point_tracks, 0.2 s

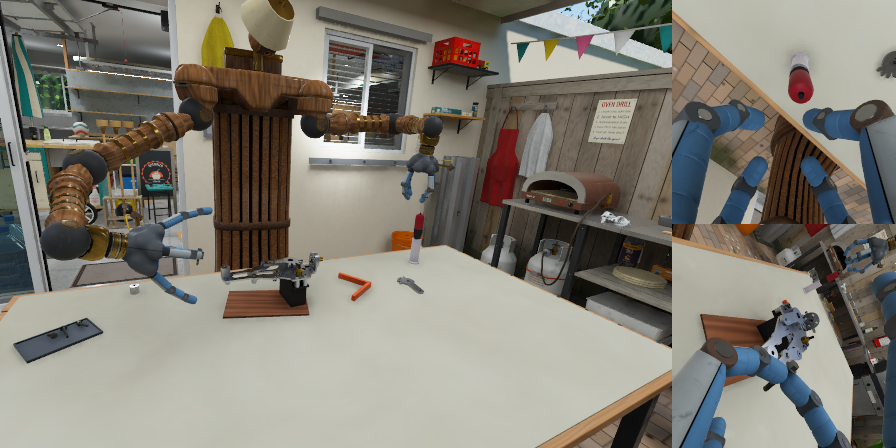R -362 81 882, 67 17 72, 73 2 -68, 0, tips 0 -9 162, 118 0 176, 0 9 163, -119 0 176. L 339 -121 1405, -12 91 39, 42 41 -81, 61, tips 0 40 179, 41 0 179, 0 -40 179, -41 0 179. Base. Camera 540, 7 -96 -27
0: (150.4, 248.4, 0.795)
1: (197.0, 253.3, 0.889)
2: (200.5, 253.9, 0.875)
3: (0.000, -0.009, 0.162)
4: (0.118, 0.000, 0.176)
5: (0.000, 0.009, 0.163)
6: (-0.119, 0.000, 0.176)
10: (421.6, 166.8, 1.358)
11: (421.2, 197.8, 1.373)
12: (409.4, 191.3, 1.438)
13: (0.000, 0.040, 0.179)
14: (0.041, 0.000, 0.179)
15: (0.000, -0.040, 0.179)
16: (-0.041, 0.000, 0.179)
base: (0.000, 0.000, 0.000)

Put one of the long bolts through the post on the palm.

0: (163.4, 250.2, 0.811)
1: (209.1, 250.0, 0.904)
2: (212.4, 251.5, 0.890)
3: (0.000, -0.005, 0.159)
5: (0.001, 0.005, 0.160)
10: (421.5, 166.7, 1.358)
11: (421.1, 197.7, 1.373)
12: (409.4, 191.3, 1.438)
14: (0.041, 0.000, 0.178)
15: (-0.001, -0.040, 0.178)
